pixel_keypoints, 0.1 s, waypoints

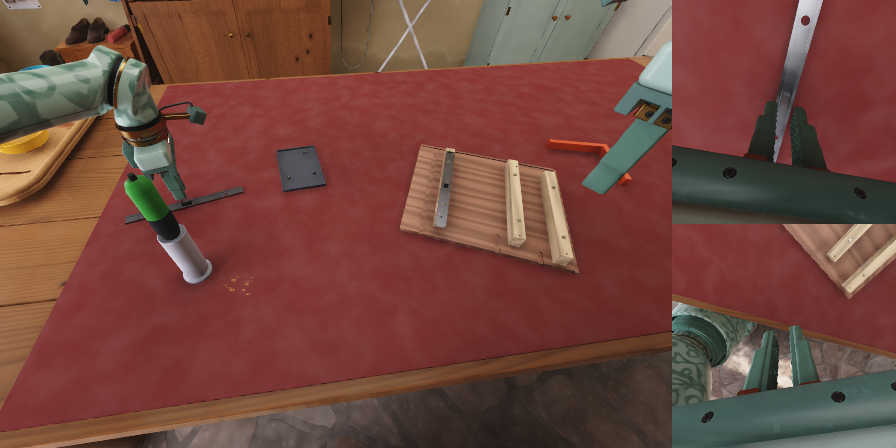R 262 -48 280, 0 64 77, 80 -46 39, 13. L -312 -68 574, -1 64 77, 39 71 -59, 15. Base. Head -8 50. Camera 1201, 0 -64 -77

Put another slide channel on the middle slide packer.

L314370501 B500500500 E501500
